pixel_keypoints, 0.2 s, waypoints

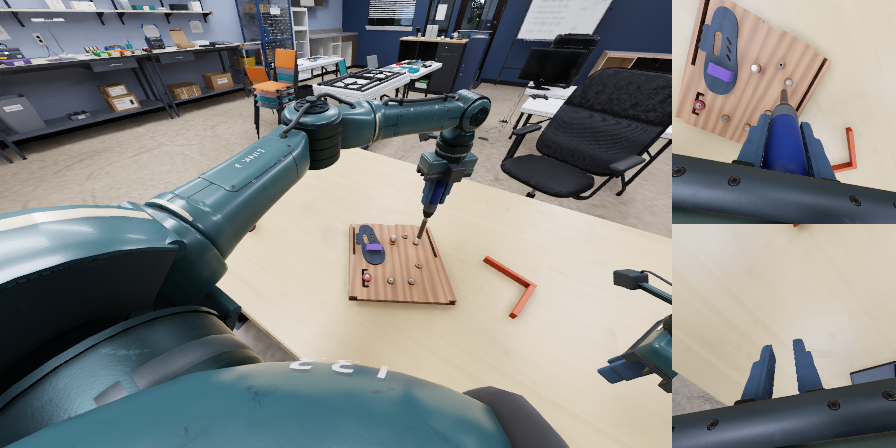R 449 232 358, 0 73 68, 90 -29 31, 21. L 246 -62 566, 1 72 69, 98 -13 12, 32. Base. Head 35 43. Camera 545, 0 -73 -68

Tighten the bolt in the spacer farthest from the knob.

R856672500770724500784705500 L610391538598454531590456538 B500500500 E499500
